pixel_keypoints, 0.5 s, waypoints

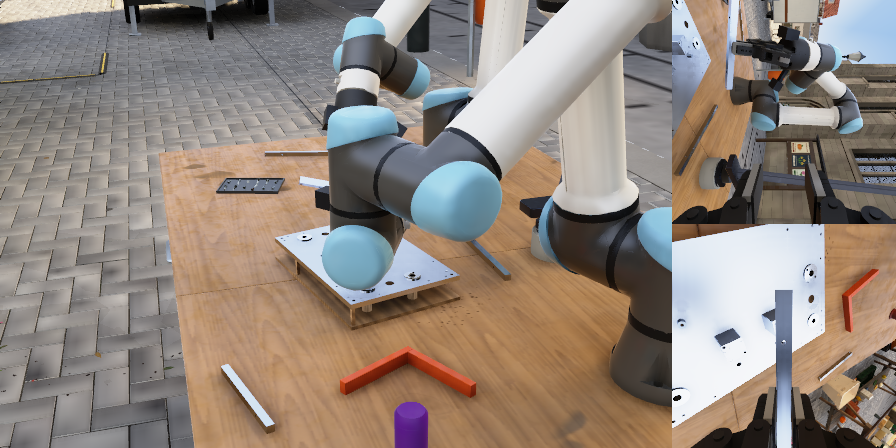R 20 -85 1389, -12 96 -27, 19 -24 -95, 10. L 92 -65 1126, 25 -37 90, -3 -93 -37, 34. Camera 1393, -4 -93 -38

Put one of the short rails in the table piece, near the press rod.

R493350513490444553495448562 L547474500563403500563457500
